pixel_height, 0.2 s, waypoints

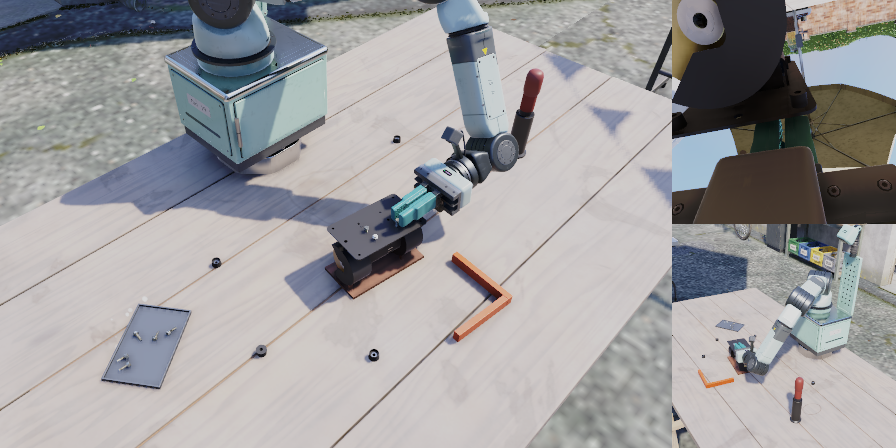R 107 686 705, -78 11 -62, 62 0 -78, 8. Camera 814, 0 71 71, 100 1 0

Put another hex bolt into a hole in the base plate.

R401213127500500500492
